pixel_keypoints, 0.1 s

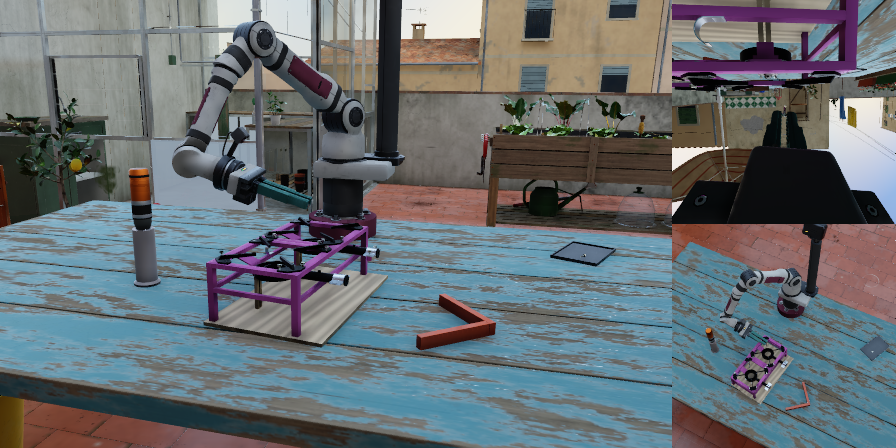R -60 -42 1055, 92 34 -18, 30 -34 89, 6. Camera 364, 1 -97 -24

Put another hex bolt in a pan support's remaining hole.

R386444504437473490442469484
